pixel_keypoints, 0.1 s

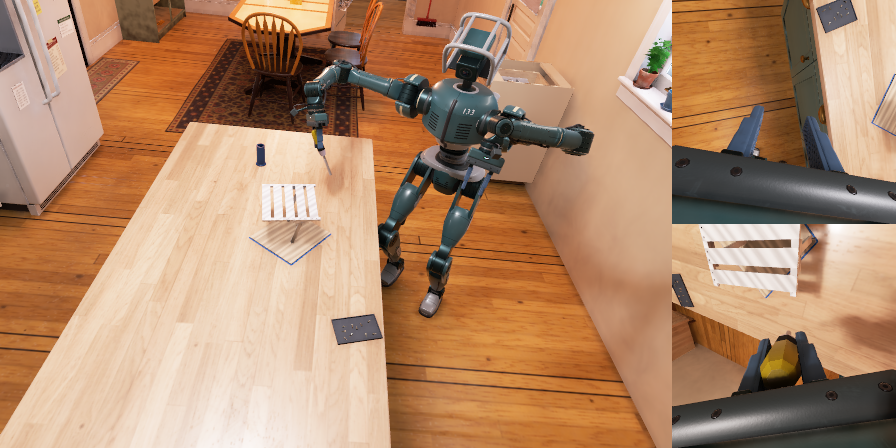R -68 -309 1744, 7 96 28, -38 -23 90, 28. L 443 -115 1447, -31 90 32, -90 -39 20, 46. Base. Camera 1180, 9 -76 -64

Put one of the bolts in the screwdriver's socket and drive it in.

R479334499483382503481380496 L650394500 B519519487
